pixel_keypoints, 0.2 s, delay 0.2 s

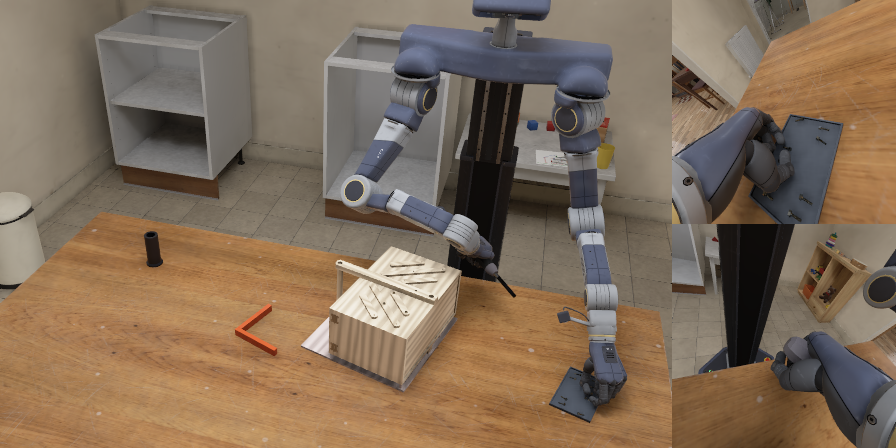R 358 110 1972, -15 67 73, 82 -33 48, 0, tips 35 64 103, 20 38 68, 5 36 68, -9 33 63, -22 31 61. L 589 408 1668, -19 88 44, -21 -47 86, 2, tips 17 -34 106, 18 -60 107, 6 -43 73, -10 -40 65, -21 -39 59. Base. Camera 1230, 2 -85 -53

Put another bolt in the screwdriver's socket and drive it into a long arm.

R641514500625560500631556500t499500500i501507491m500508492r499511490l500511485 L768702503746756505752770501t500501500i500499500m500500501r500500502l500500501 B500500500
